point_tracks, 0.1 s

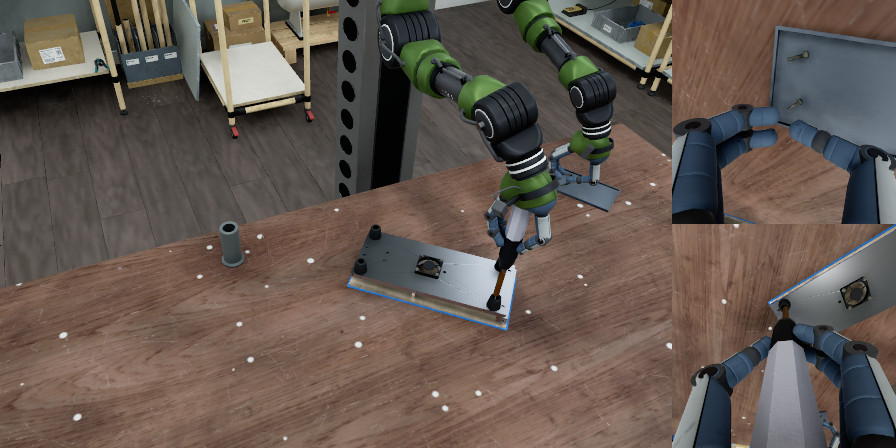R 304 30 1025, -2 74 67, -71 -48 51, 19, tips 0 -18 145, 12 17 146, -12 20 146. L 551 -108 1452, -29 63 73, 79 58 -19, 9, tips 0 14 129, 12 -12 131, -12 -13 131. Base. Camera 1683, 2 -73 -68
0: (528.8, 185.7, 0.944)
1: (522.2, 246.0, 1.015)
2: (502.6, 234.8, 1.035)
3: (0.000, -0.018, 0.145)
4: (0.012, 0.017, 0.146)
5: (-0.012, 0.020, 0.146)
10: (591.4, 142.9, 1.365)
11: (567.0, 182.0, 1.449)
12: (556.8, 175.3, 1.455)
13: (0.000, 0.014, 0.129)
14: (0.012, -0.012, 0.131)
15: (-0.012, -0.013, 0.131)
base: (0.000, 0.000, 0.000)

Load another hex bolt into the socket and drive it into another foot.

0: (529.0, 187.6, 0.944)
1: (518.5, 245.7, 1.019)
2: (506.2, 238.6, 1.031)
3: (0.000, 0.010, 0.131)
4: (0.012, -0.006, 0.135)
5: (-0.012, -0.005, 0.134)
10: (591.3, 142.8, 1.365)
11: (567.0, 181.9, 1.450)
12: (556.7, 175.2, 1.455)
13: (0.000, 0.013, 0.130)
